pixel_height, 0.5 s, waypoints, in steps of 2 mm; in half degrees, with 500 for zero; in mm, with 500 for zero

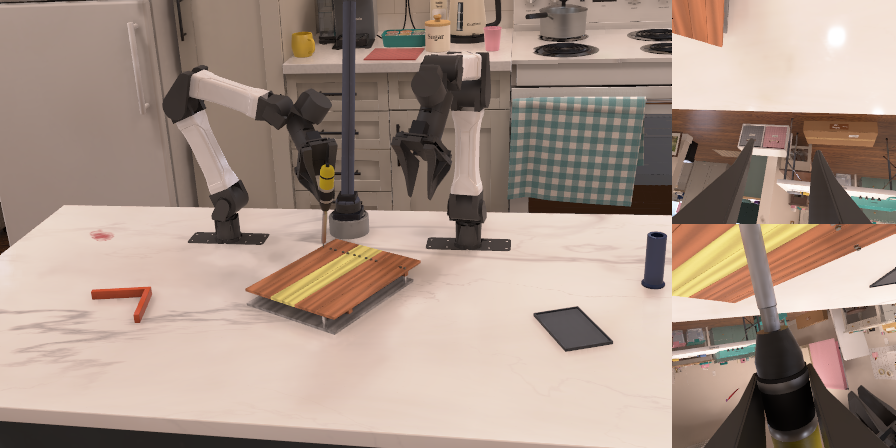R -65 694 1867, 33 47 -82, 93 -1 37, 32. L 130 616 1643, -33 77 -55, 85 0 -52, 40. Camera 1634, -2 38 93, 100 6 0

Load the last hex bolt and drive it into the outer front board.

R324195470500500500496 L420192509500500500500
